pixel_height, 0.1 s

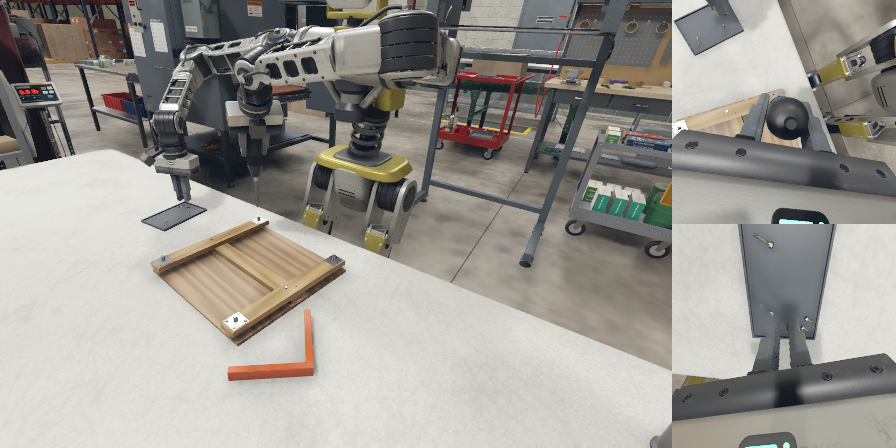R -422 433 919, 2 100 -1, -97 3 25, 13. L -182 248 796, -18 87 46, 94 0 35, 36. Base. Camera 481, 2 48 88, 100 -4 0

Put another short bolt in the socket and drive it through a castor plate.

R184199033502496503500 L257149225495514498490 B500500500
